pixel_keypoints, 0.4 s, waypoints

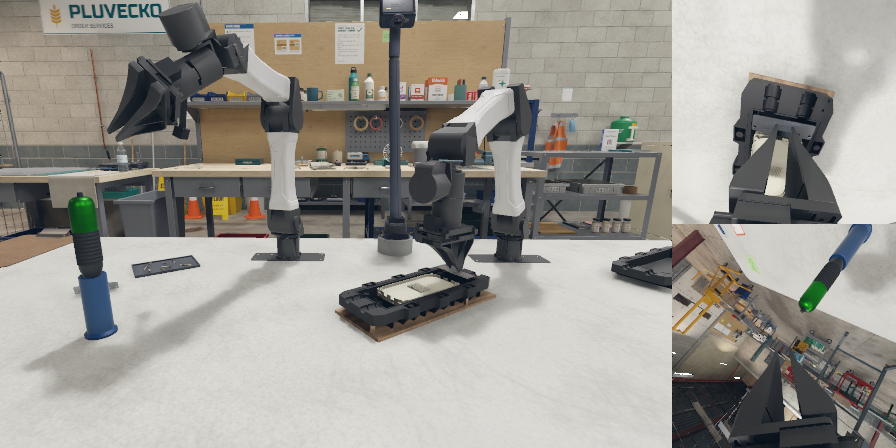R -351 -148 586, -58 64 -50, 71 70 6, 15. L 251 85 759, -1 98 21, 56 18 -81, 17. Camera 312, 0 -98 -22

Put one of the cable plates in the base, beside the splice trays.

R322310520255353562266371547 L623474500625561504612555497
